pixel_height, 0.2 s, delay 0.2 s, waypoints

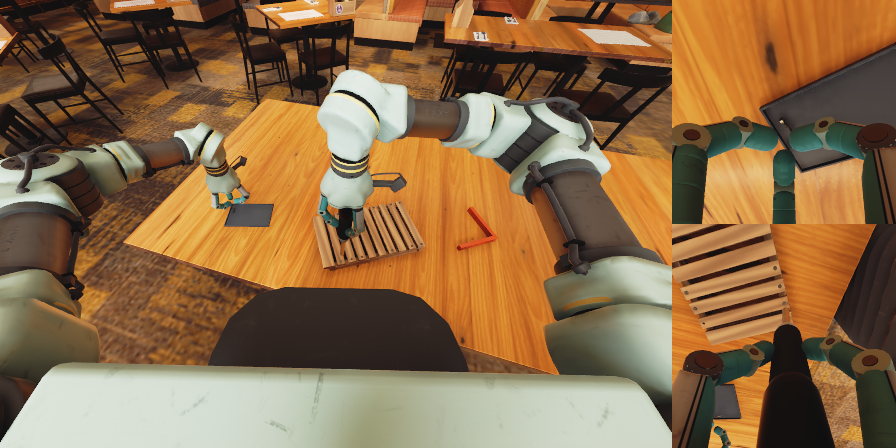R 18 389 285, -2 100 -1, -51 -2 -86, 22, tips 0 -17 146, 20 13 146, -14 7 146. L -345 566 497, -12 99 6, 99 12 2, 12, tips 0 14 132, 12 -7 132, -12 -7 132. Base. Camera 607, 0 81 58, 100 0 0

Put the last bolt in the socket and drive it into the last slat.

R342221220500500498486t502518490i473484482m523490486 L232201041500500500501t500500500i500500500m500500500 B500500500
